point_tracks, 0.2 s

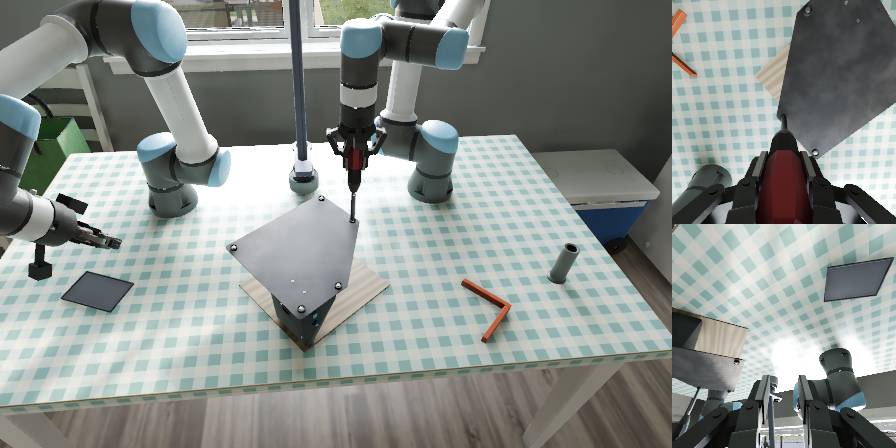R -455 30 833, 23 25 94, -91 -29 30, 29. L 44 -147 983, -1 74 67, -100 2 -3, 33. Camera 1638, 1 -74 -67
0: (49.8, 222.6, 0.721)
1: (111.9, 242.0, 0.826)
2: (93.0, 234.5, 0.841)
10: (356.4, 111.5, 0.902)
11: (342.8, 159.4, 0.982)
12: (365.7, 159.0, 0.983)

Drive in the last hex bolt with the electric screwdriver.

0: (49.8, 222.5, 0.720)
1: (111.9, 241.9, 0.826)
2: (93.0, 234.4, 0.841)
10: (356.6, 113.2, 0.904)
11: (349.9, 160.6, 0.985)
12: (358.5, 160.5, 0.986)
